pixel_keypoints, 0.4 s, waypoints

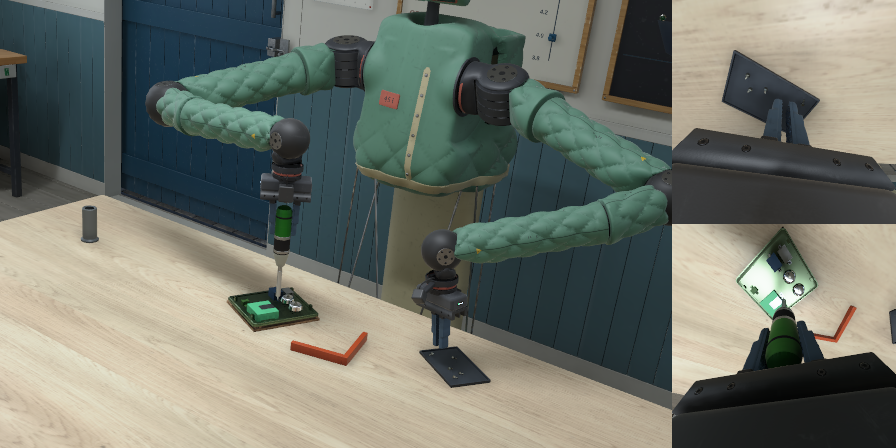R -119 10 1863, -9 93 34, 99 6 9, 36. L 226 253 1797, 2 95 30, -60 -23 77, 8. Base. Camera 898, 9 -93 -35

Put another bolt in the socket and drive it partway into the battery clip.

R450431500436506500456509500 L618628483613692495623704492 B500500500
